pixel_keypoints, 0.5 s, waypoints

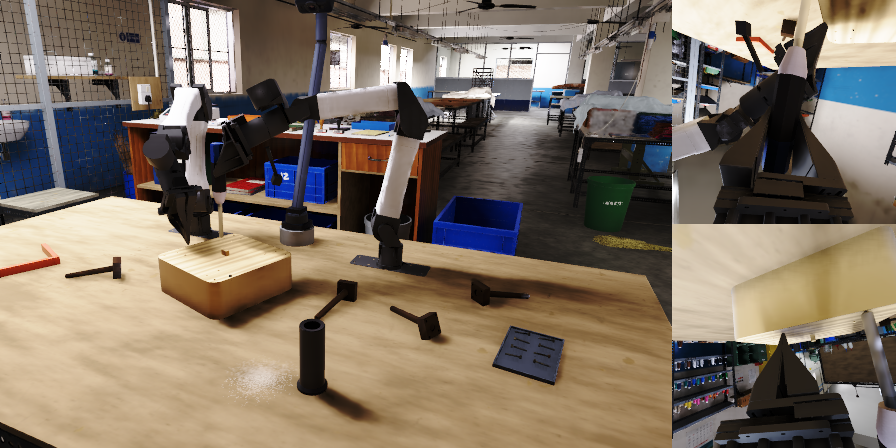R -344 36 1075, 43 83 -35, 80 -16 58, 0. L -275 -123 1088, -88 46 -10, 26 31 -91, 33. Camera 1220, 2 -95 -30

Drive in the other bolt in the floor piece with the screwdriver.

R336459500347523500356520500 L428387500383424504382418496
